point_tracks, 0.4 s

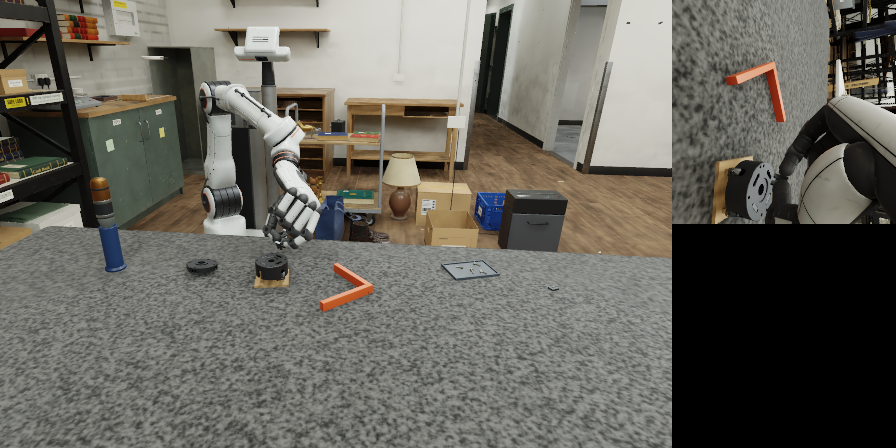R -131 49 981, -44 88 -17, 76 26 -59, 0, tips 24 50 155, 26 79 157, 10 64 89, -14 61 79, -31 59 72. Base. Camera 487, 1 -93 -36
0: (301.3, 198.6, 1.001)
1: (274.5, 243.4, 0.987)
2: (280.6, 246.0, 0.975)
3: (0.024, 0.050, 0.155)
4: (0.026, 0.079, 0.157)
5: (0.010, 0.064, 0.089)
6: (-0.014, 0.061, 0.079)
7: (-0.031, 0.059, 0.072)
base: (0.000, 0.000, 0.000)

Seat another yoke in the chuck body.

0: (305.7, 207.8, 1.027)
1: (273.5, 246.4, 0.992)
2: (279.4, 249.0, 0.980)
3: (0.026, 0.057, 0.152)
4: (0.027, 0.073, 0.154)
5: (0.010, 0.063, 0.089)
7: (-0.030, 0.059, 0.073)
